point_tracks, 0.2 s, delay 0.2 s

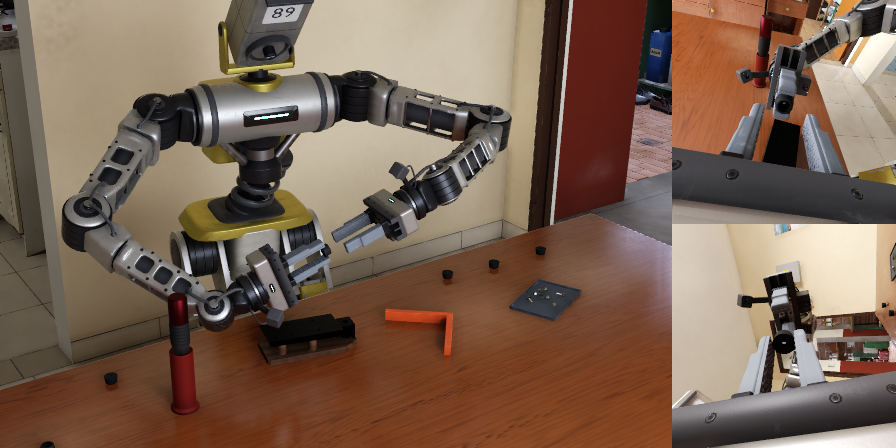R -29 52 1724, 85 -47 22, 32 81 50, 22. L 17 28 1737, -85 47 -23, -42 -35 84, 42. Base. Camera 916, 0 -92 -39
0: (259.4, 285.2, 1.698)
1: (314.7, 242.7, 1.713)
2: (322.5, 261.8, 1.734)
10: (400.6, 207.1, 1.764)
11: (337.0, 232.7, 1.763)
12: (351.8, 245.2, 1.711)
base: (0.000, 0.000, 0.000)

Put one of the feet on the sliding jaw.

0: (259.4, 285.3, 1.698)
1: (315.0, 243.7, 1.714)
2: (322.1, 261.0, 1.734)
10: (395.8, 209.4, 1.761)
11: (332.2, 235.0, 1.760)
12: (346.8, 247.6, 1.708)
